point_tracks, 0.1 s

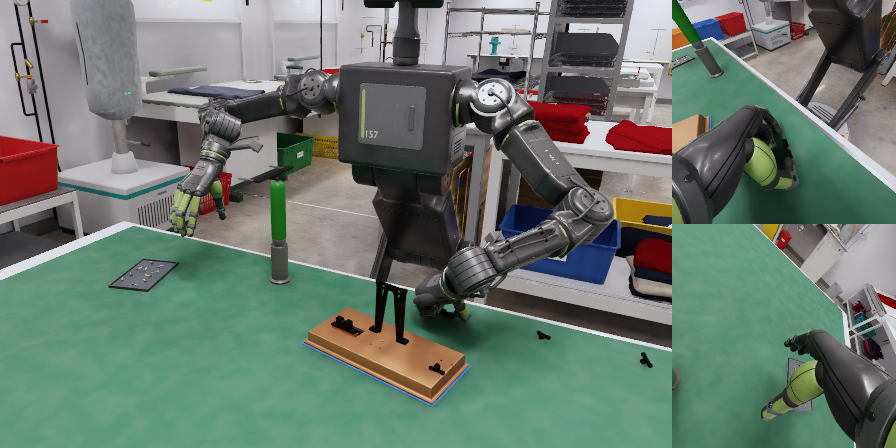R -292 -3 1191, -1 94 35, -46 31 -83, 96, tips 15 -12 123, 21 106 124, 4 106 125, -13 107 122, -28 104 102. L 227 181 1088, 31 72 62, 69 27 -67, 24, tips 16 -20 107, 17 -74 108, 6 -44 74, -10 -40 66, -21 -39 60. Base. Camera 562, 1 -93 -36
0: (200.6, 169.9, 1.148)
1: (221.3, 214.2, 1.239)
2: (187.0, 230.2, 1.142)
3: (0.015, -0.012, 0.123)
4: (0.021, 0.106, 0.124)
5: (0.004, 0.106, 0.125)
6: (-0.013, 0.107, 0.122)
7: (-0.028, 0.104, 0.102)
10: (434.0, 272.1, 1.014)
11: (454.8, 315.3, 1.073)
12: (436.7, 307.1, 1.103)
13: (0.016, -0.020, 0.107)
14: (0.017, -0.074, 0.108)
15: (0.006, -0.044, 0.074)
16: (-0.010, -0.040, 0.066)
17: (-0.021, -0.039, 0.060)
base: (0.000, 0.000, 0.000)

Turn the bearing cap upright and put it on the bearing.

0: (200.6, 170.0, 1.148)
1: (221.2, 214.3, 1.239)
2: (186.9, 230.2, 1.142)
10: (435.2, 273.0, 1.017)
11: (455.9, 316.0, 1.076)
12: (437.8, 307.8, 1.106)
13: (0.016, -0.019, 0.107)
16: (-0.010, -0.040, 0.065)
17: (-0.021, -0.039, 0.059)
